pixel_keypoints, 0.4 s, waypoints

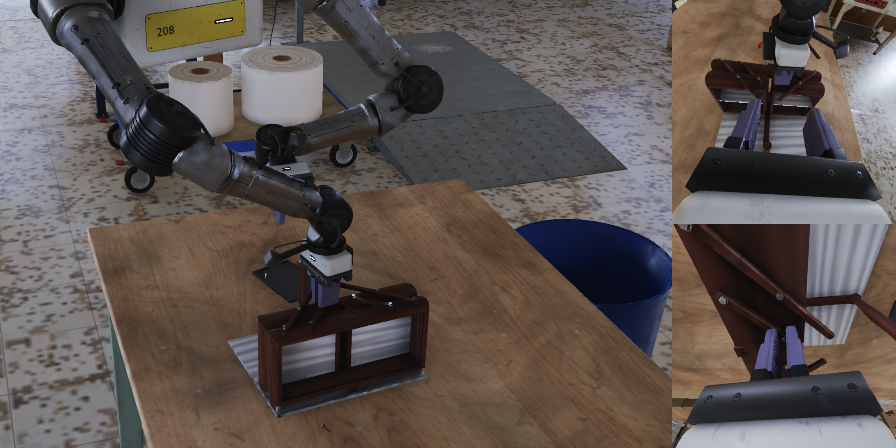R -19 131 1891, -2 88 47, -52 -41 75, 10. L -73 -24 1984, 31 74 -60, -94 14 -31, 54. Base. Camera 1174, 2 -89 -46

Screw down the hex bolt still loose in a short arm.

R489519500497607506480605494 L443413500 B500500500
